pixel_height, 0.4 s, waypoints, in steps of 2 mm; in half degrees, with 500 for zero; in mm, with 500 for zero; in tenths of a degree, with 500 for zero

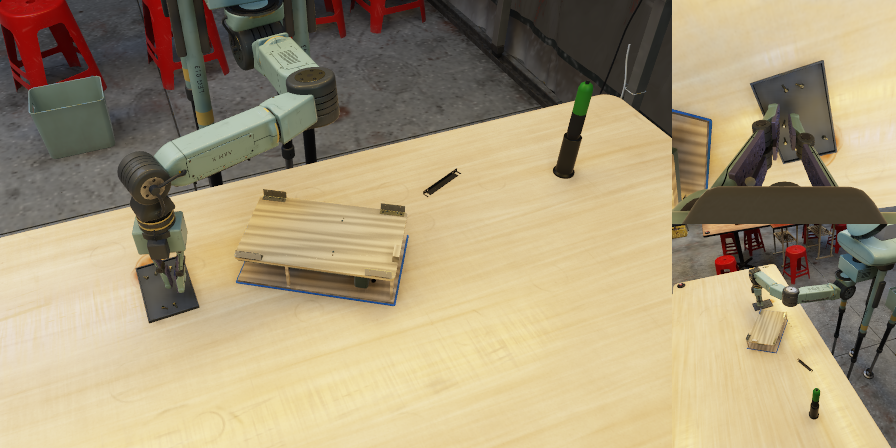R -333 914 836, 0 100 0, -100 0 -9, 11. Base. Camera 1713, -2 68 73, 100 3 0

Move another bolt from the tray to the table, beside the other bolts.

R175282389500500500500
